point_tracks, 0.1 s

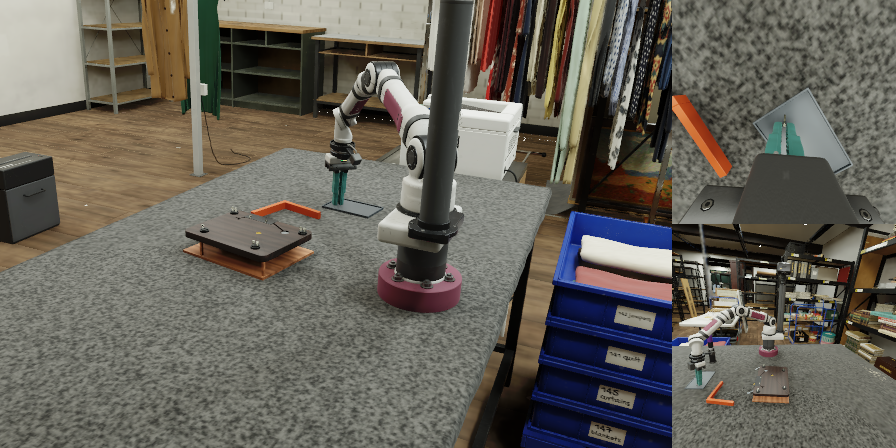R 5 -67 1777, -7 90 43, 93 -9 36, 6. Camera 587, 4 -93 -36
0: (340.2, 159.5, 1.726)
1: (332.6, 199.8, 1.773)
2: (341.2, 199.1, 1.782)

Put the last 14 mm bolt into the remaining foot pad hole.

0: (335.7, 153.8, 1.712)
1: (330.0, 194.9, 1.759)
2: (337.8, 193.8, 1.769)
